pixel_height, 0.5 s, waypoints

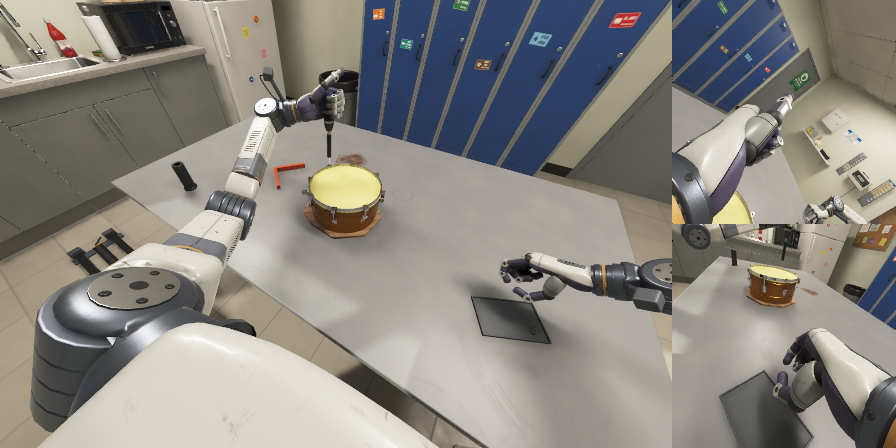R 400 485 243, -48 88 -6, -44 -18 88, 4, tips 18 33 106, 18 61 107, 6 43 74, -10 40 66, -21 39 60. L 29 219 636, 83 -9 -55, -53 13 -83, 0, tips 66 -95 80, 22 -36 68, 5 -34 66, -11 -32 64, -27 -37 69. Base. Head 32 48. Camera 559, 0 74 67, 100 0 0

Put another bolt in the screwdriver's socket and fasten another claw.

R535323026513479447501t500500500i500500500m500500500l500500500 L343103332502499498500t499499500i500500496m500497495r500497496l500499498 B500500500
